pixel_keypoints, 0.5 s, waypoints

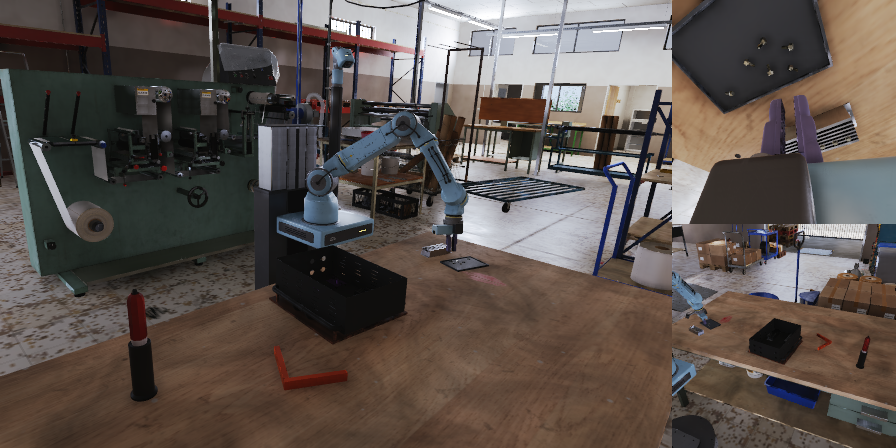R 433 89 1599, -1 99 12, -97 2 -24, 10. Base. Camera 559, 4 -96 -28

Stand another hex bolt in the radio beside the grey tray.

R628492478627538492623540483 B500500500
